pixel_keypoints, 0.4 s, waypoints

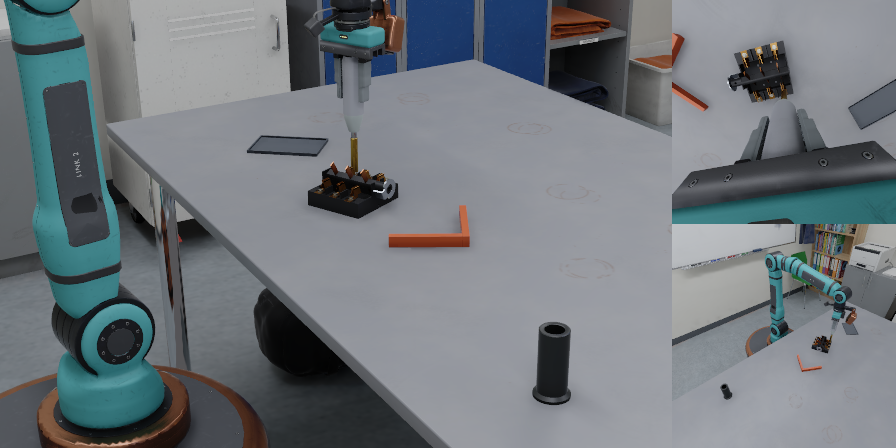R 30 -235 2001, 2 92 39, -78 -23 58, 37. Base. Camera 764, -3 -92 -40

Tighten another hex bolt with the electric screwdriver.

R515209500521308506511306495 B500500500
